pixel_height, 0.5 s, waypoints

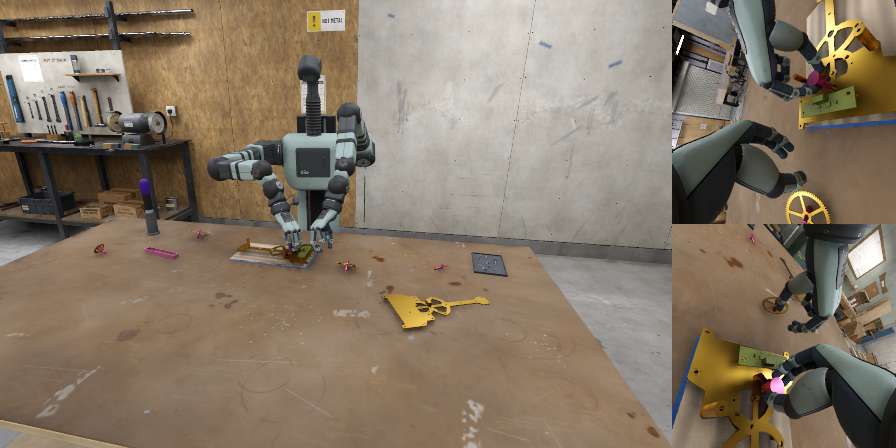R -144 481 1107, -2 100 0, 59 1 -81, 16, tips 13 24 104, 20 52 106, 5 54 105, -9 37 47. L -38 462 1061, 21 95 -23, 78 -2 63, 28, tips 13 -19 104, 20 -59 106, 5 -60 105, -8 -34 55. Base. Camera 526, 0 34 94, 100 0 0

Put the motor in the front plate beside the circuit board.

R292246044500500500485t502513496i499492497m500494497r500500500 L323246064500500500501t500500500i500501500m500500500r500500500 B500500500
